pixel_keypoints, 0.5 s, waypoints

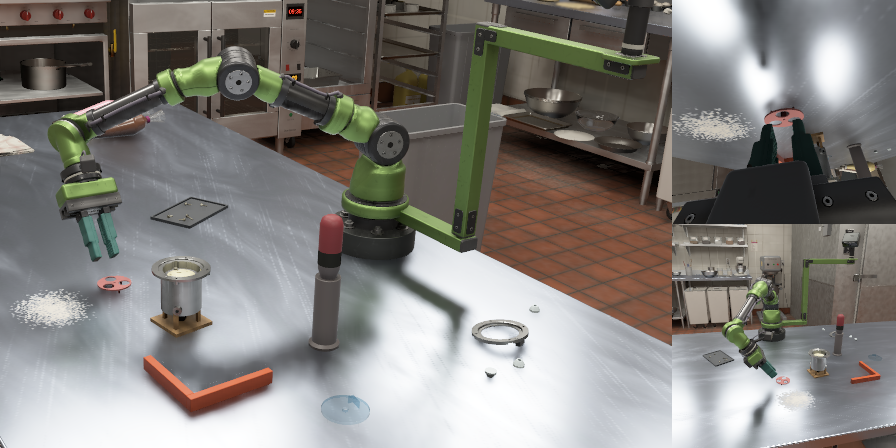R -396 47 1487, 32 93 -16, 80 -17 57, 20. Camera 657, 6 -93 -36

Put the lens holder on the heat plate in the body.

R261471478271574479290567477
